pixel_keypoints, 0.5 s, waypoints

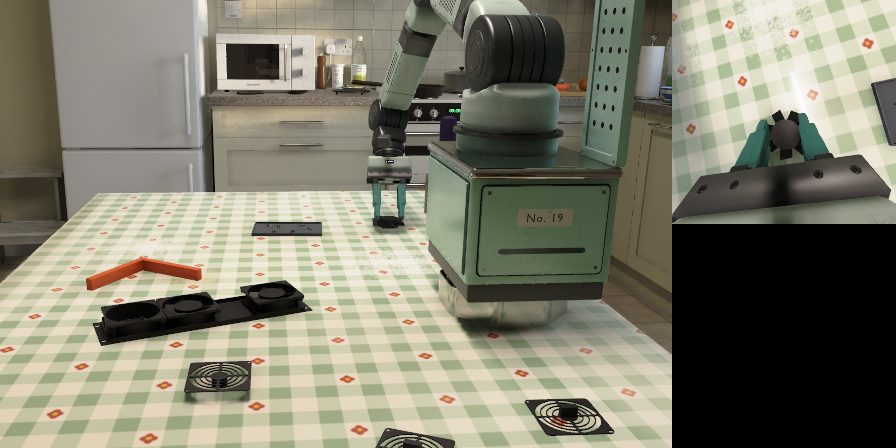R 114 -23 1511, -1 97 -26, -100 -1 0, 40. Camera 400, 1 -97 -25

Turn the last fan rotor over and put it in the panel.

R490398405503485405476483401
